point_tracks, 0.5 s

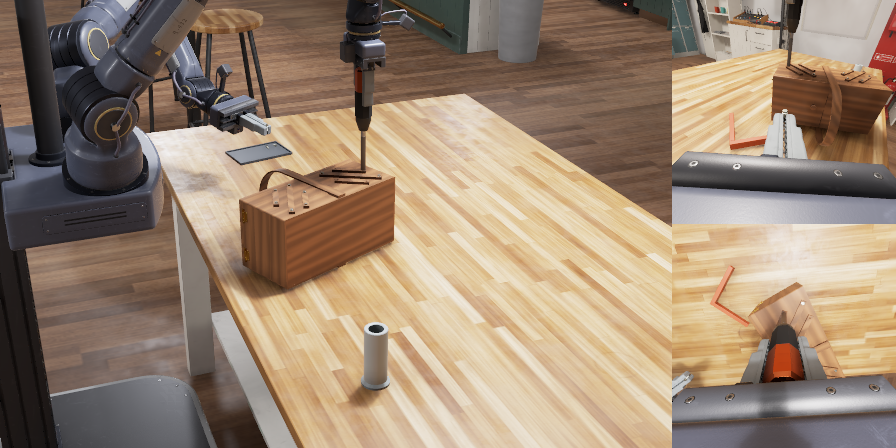R 55 -253 1890, 1 90 43, 34 40 -85, 32. L -161 -213 2128, 75 43 -50, -65 34 -68, 2. Base. Camera 1673, -1 -90 -44
0: (363.0, 36.4, 1.838)
1: (358.2, 92.2, 1.911)
2: (367.6, 99.7, 1.868)
10: (225.9, 108.1, 2.188)
11: (259.6, 129.3, 2.121)
12: (266.4, 126.7, 2.136)
base: (0.000, 0.000, 0.000)

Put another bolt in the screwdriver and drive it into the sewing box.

0: (362.5, 32.7, 1.834)
1: (360.4, 90.8, 1.895)
2: (364.6, 93.8, 1.878)
10: (225.9, 108.2, 2.188)
11: (260.0, 129.3, 2.122)
12: (266.3, 126.9, 2.135)
